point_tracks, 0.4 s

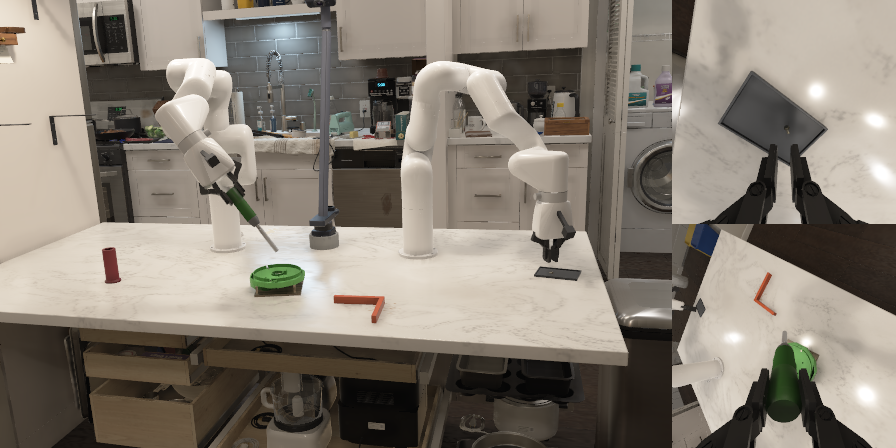R -268 -80 1696, 62 79 1, -77 61 -21, 30. L 600 80 1831, 5 97 24, -98 8 -15, 13. Camera 603, -5 -97 -24
0: (202.5, 155.4, 1.694)
1: (239.0, 186.2, 1.701)
2: (223.5, 197.7, 1.691)
10: (551.3, 209.7, 1.802)
11: (544.3, 252.1, 1.828)
12: (555.4, 251.1, 1.833)

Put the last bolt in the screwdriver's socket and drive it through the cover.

0: (202.3, 155.3, 1.694)
1: (237.4, 187.1, 1.700)
2: (224.9, 196.4, 1.691)
10: (548.4, 211.9, 1.803)
11: (542.8, 254.5, 1.827)
12: (551.1, 252.9, 1.838)
